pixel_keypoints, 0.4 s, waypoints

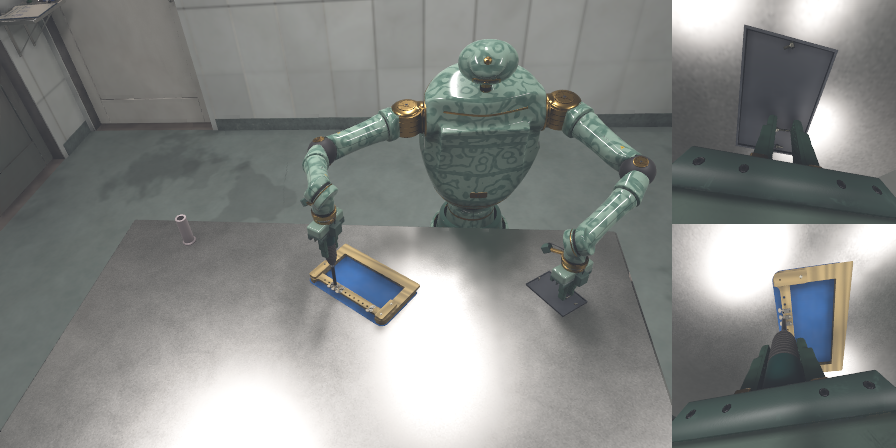R -19 72 1557, 10 74 66, 59 -58 56, 35. L 675 204 1572, 12 74 66, 87 -39 29, 21. Base. Camera 1282, -11 -74 -66

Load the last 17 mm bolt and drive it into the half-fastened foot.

R488488500488542501497528498 L735559497734595498721606497 B500501500
